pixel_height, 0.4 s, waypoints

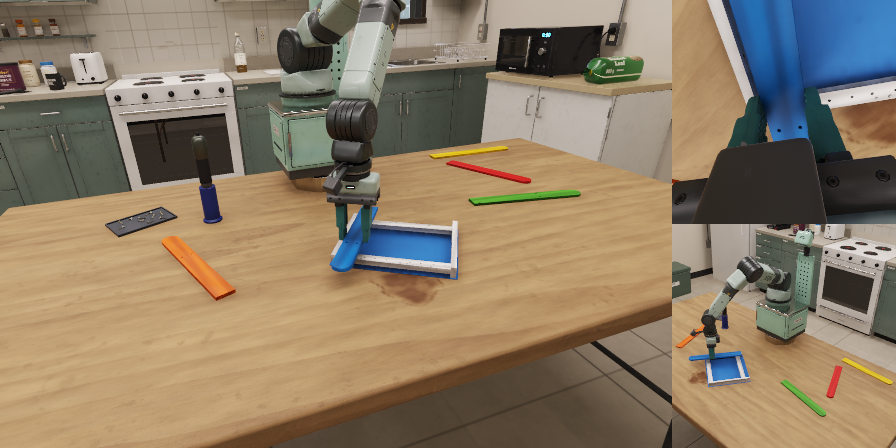R 23 372 731, 0 100 0, 96 0 -27, 37. Camera 431, -2 43 90, 100 4 0

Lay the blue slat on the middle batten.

R350238043500500500490
